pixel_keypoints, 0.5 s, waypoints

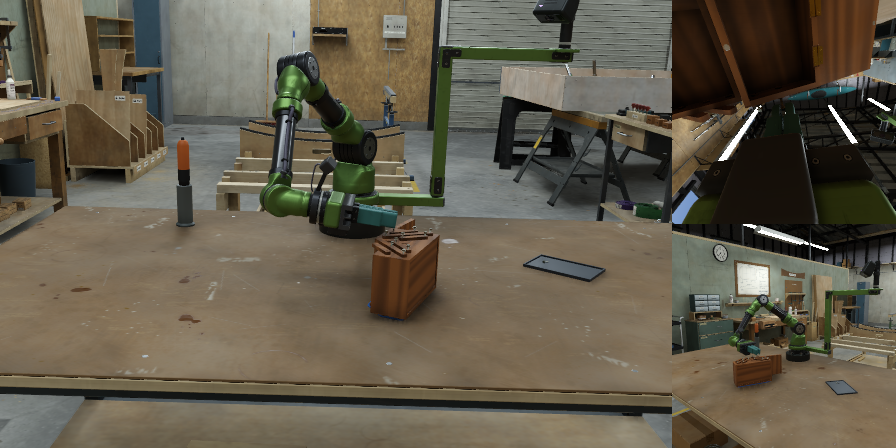R 103 -10 1296, 98 17 -4, 9 -27 96, 6. Camera 473, 3 -96 -26

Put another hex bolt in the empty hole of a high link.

R491477500553494503553490498
